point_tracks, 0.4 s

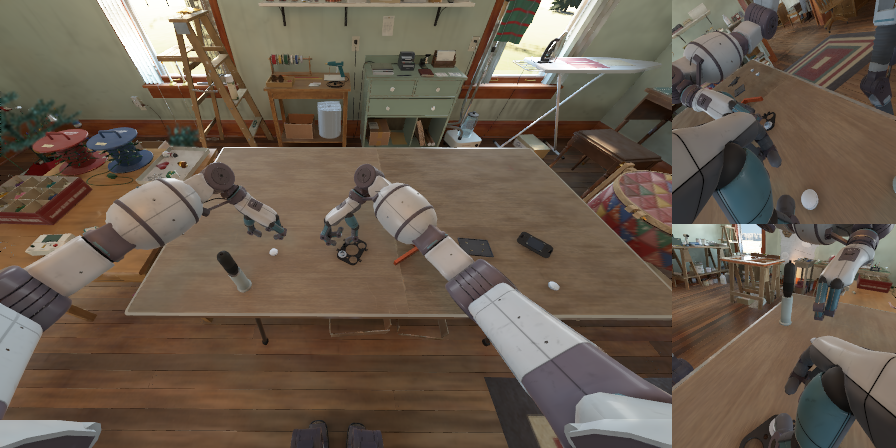R 18 73 810, 9 91 41, -99 12 -5, 16, tips 24 33 133, 26 84 135, 9 55 93. L -238 45 792, 0 65 76, -98 -14 12, 26, tips 24 -26 133, 25 -90 135, 9 -54 93. Base. Head 0 50. Camera 1494, 0 -64 -77
0: (337.3, 212.3, 0.760)
1: (345.0, 242.5, 0.811)
2: (335.0, 243.7, 0.809)
3: (0.024, 0.033, 0.133)
4: (0.026, 0.084, 0.135)
5: (0.009, 0.055, 0.093)
10: (259.0, 212.4, 0.701)
11: (261.6, 234.8, 0.794)
12: (273.9, 236.6, 0.789)
13: (0.024, -0.026, 0.133)
14: (0.025, -0.090, 0.135)
15: (0.009, -0.054, 0.093)
base: (0.000, 0.000, 0.000)
head: (0.000, 0.874)

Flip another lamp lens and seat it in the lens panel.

0: (337.3, 212.5, 0.761)
1: (344.9, 242.7, 0.811)
2: (335.0, 243.9, 0.809)
3: (0.024, 0.032, 0.133)
10: (257.1, 224.2, 0.736)
11: (259.8, 243.5, 0.832)
12: (271.2, 246.2, 0.825)
13: (0.024, -0.026, 0.134)
head: (0.002, 0.876)
